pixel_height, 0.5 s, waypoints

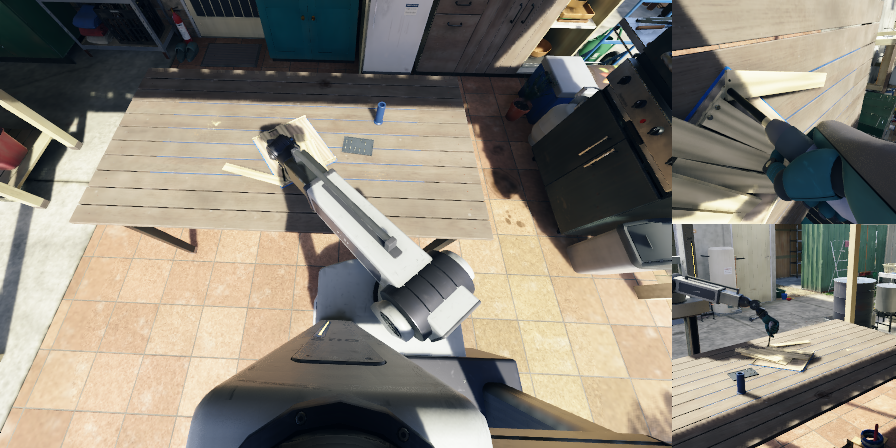R -207 762 633, 33 61 72, -91 41 7, 0, tips 38 65 102, 19 31 74, 5 28 74, -8 26 69, -19 28 65. Base. Camera 884, 0 93 37, 100 0 0

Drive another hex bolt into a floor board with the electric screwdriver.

R287149112497504502500t496509495i500500482m500500500r500499500l501500500 B500500500
